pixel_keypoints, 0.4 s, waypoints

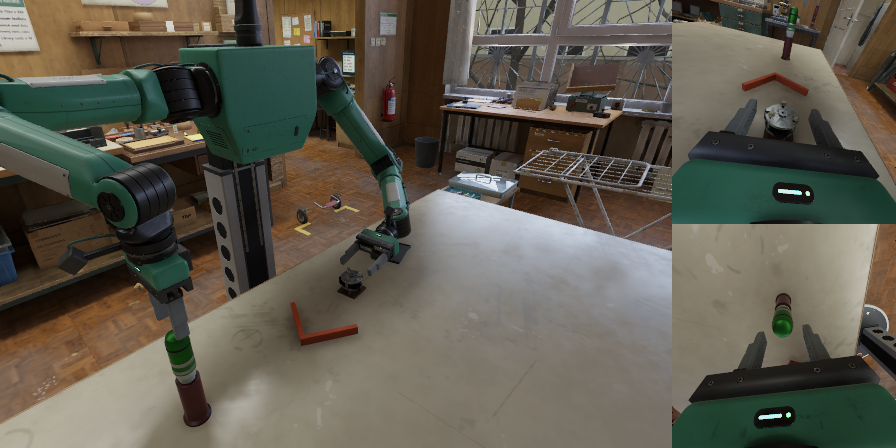R -255 149 575, 2 90 44, -73 -29 62, 54. L 57 107 976, -61 53 -59, -78 -27 56, 78. Base. Camera 602, -2 -89 -45

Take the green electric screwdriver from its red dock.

R318542500 L541533496 B500500500
